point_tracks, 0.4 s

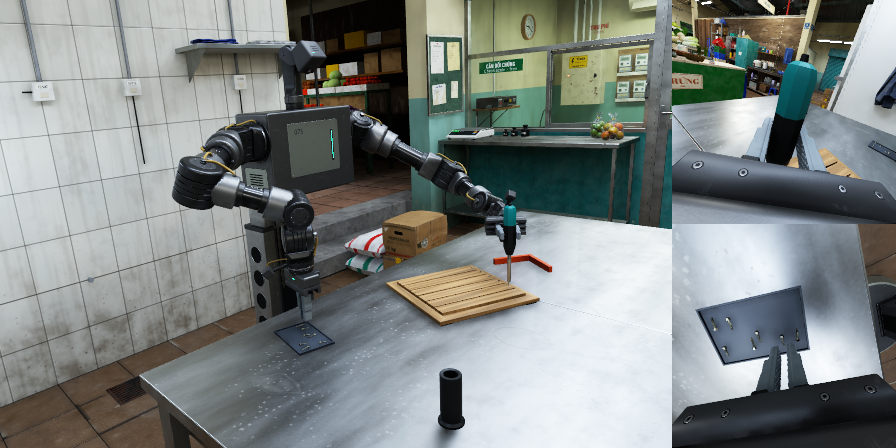R -78 234 1293, 8 96 25, -52 -18 83, 10. L 478 30 1383, -18 27 -95, -98 3 20, 32. Base. Camera 588, -7 -97 -25
0: (300.1, 269.9, 1.263)
1: (307.4, 315.8, 1.281)
2: (301.9, 312.0, 1.306)
10: (503.1, 222.4, 1.497)
11: (499.0, 234.2, 1.388)
12: (518.8, 233.8, 1.378)
base: (0.000, 0.000, 0.000)

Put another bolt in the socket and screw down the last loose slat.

0: (300.1, 270.0, 1.263)
1: (307.4, 315.8, 1.281)
2: (301.9, 312.0, 1.306)
10: (502.9, 226.7, 1.501)
11: (504.8, 238.6, 1.390)
12: (512.5, 238.5, 1.386)
